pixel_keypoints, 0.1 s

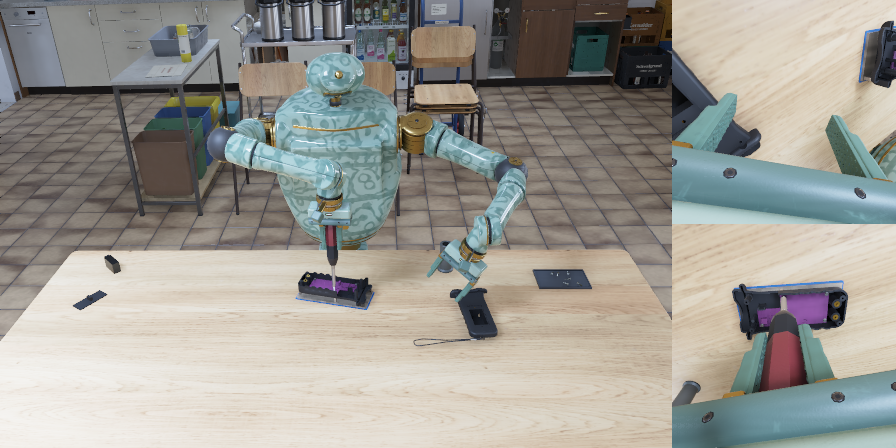R -11 55 1727, 4 86 51, -99 -3 14, 30. L 296 165 1730, -42 71 56, -71 -64 28, 90. Base. Camera 1078, -4 -87 -48

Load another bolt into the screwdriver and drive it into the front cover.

R493471500499529501491528499 L635543496599580492637608498 B500500500
